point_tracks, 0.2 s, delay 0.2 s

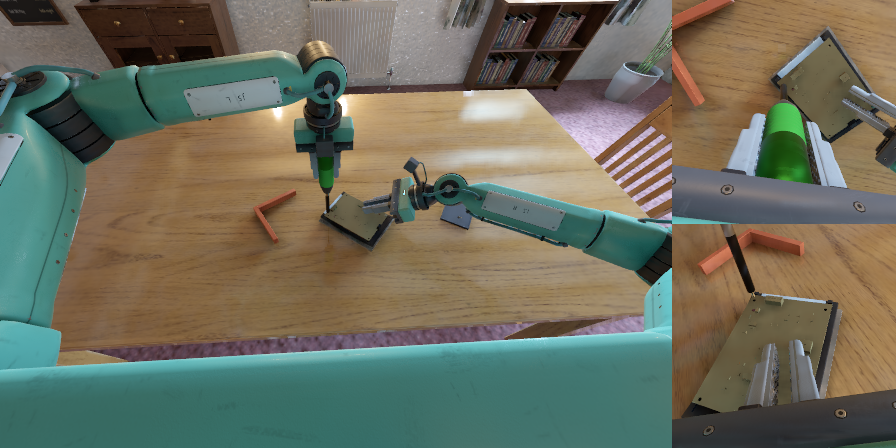R 87 -46 691, -85 14 51, 21 -80 57, 11. L -23 -118 577, 1 58 81, 100 -6 3, 35. Base. Head -3 54. Camera 583, 0 -58 -81
0: (411.9, 197.0, 0.629)
1: (366.5, 210.2, 0.682)
2: (368.0, 201.5, 0.699)
10: (322.5, 122.5, 0.479)
11: (337.1, 170.0, 0.578)
12: (312.8, 171.2, 0.576)
base: (0.000, 0.000, 0.000)
head: (-0.054, 0.944)

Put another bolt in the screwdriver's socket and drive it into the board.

10: (322.6, 125.3, 0.484)
11: (329.4, 172.3, 0.582)
12: (320.6, 172.8, 0.582)
